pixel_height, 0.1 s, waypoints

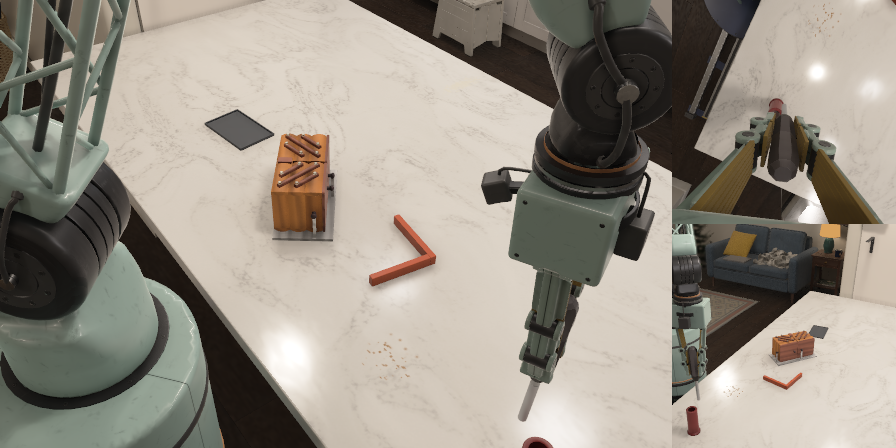R 226 561 447, 6 100 -1, 54 -2 84, 28. Base. Camera 822, 0 65 76, 100 0 0

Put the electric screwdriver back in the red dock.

R569372262497510498472 B500500500
